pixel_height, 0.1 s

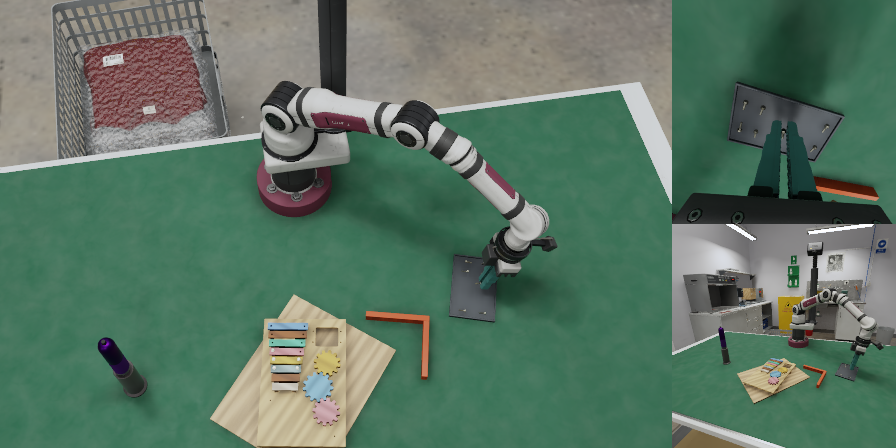R 303 1469 711, -18 98 -1, 8 0 -100, 6. Camera 1504, -1 87 50, 100 1 0

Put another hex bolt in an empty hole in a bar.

R473284041502475513494
